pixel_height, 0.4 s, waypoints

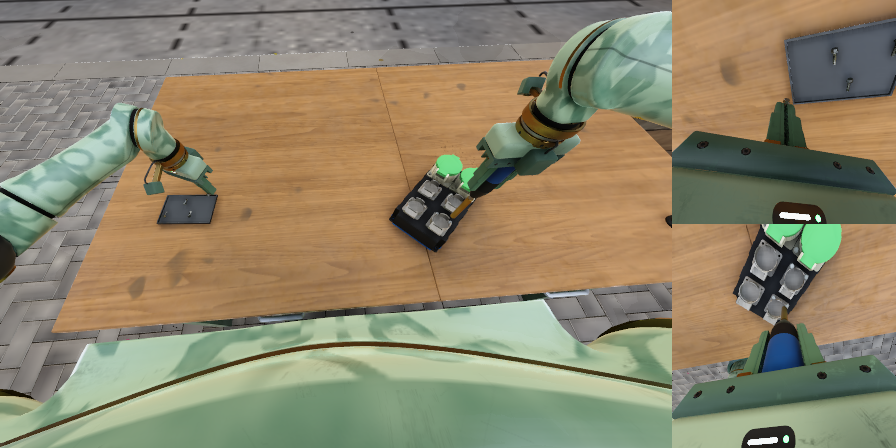R 286 344 265, -1 100 3, 100 0 9, 36. L -347 502 364, 12 99 5, -92 9 37, 3. Base. Camera 562, 0 89 45, 100 0 0

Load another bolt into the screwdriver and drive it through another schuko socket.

R471167248498500499490 L221186069517563485498 B500501500
